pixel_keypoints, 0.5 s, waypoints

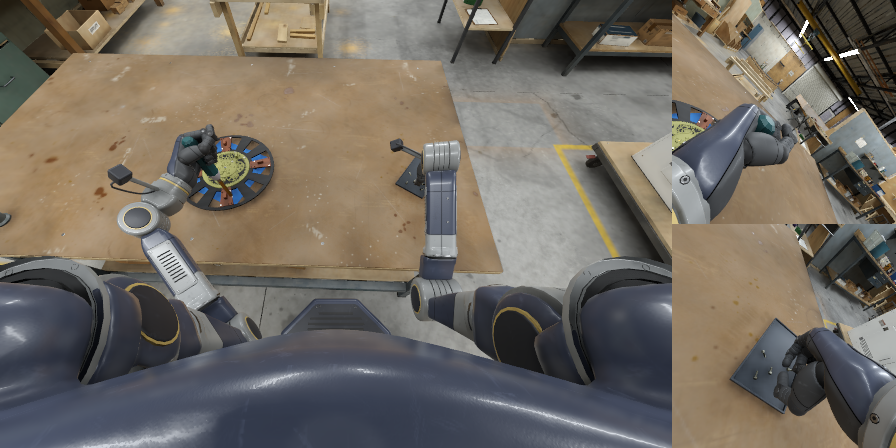R 262 -140 699, 0 44 90, 51 -77 38, 1, tips 17 35 106, 19 58 108, 6 43 74, -10 40 66, -21 39 60. L -254 -196 507, 86 -46 21, 50 81 -30, 0, tips 35 -65 102, 20 -40 66, 5 -39 66, -9 -34 62, -22 -32 59. Base. Head 0 64. Camera 1350, 0 -44 -90

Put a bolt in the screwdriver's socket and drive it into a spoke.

R597390499582433502583430497t500500500i500500500m500500500r500500500l500500500 L332409497387383498384373497t499498498i501494489m500493490r499490491l500491488 B500500500 E499500
